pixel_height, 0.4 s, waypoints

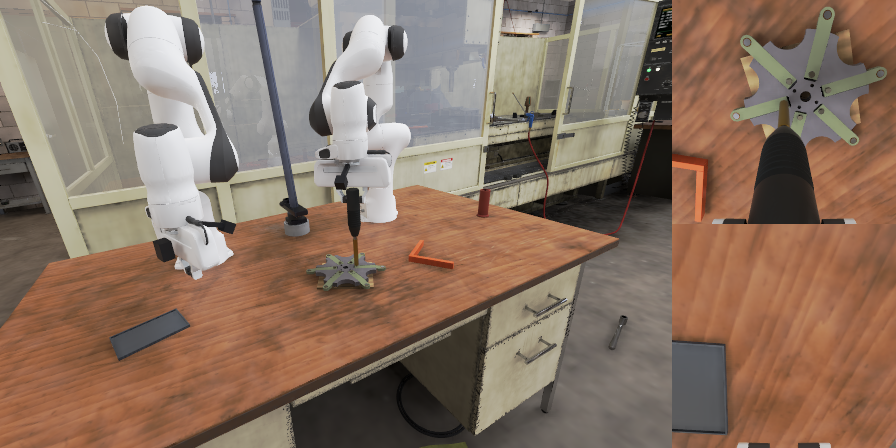R -315 302 581, 1 100 0, 74 0 -67, 13. L 31 239 822, 1 100 0, -95 1 31, 36. Camera 473, -2 35 94, 100 6 0

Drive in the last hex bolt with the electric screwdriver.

L353199230499500500490
